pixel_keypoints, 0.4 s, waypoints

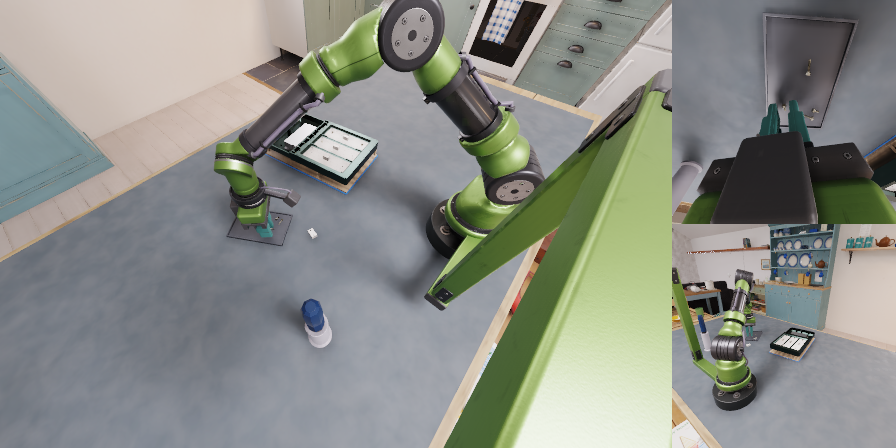R -173 11 594, 0 54 84, -6 -84 54, 16. Camera 533, 0 -55 -84

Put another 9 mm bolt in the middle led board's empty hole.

R413465516426519514428500513
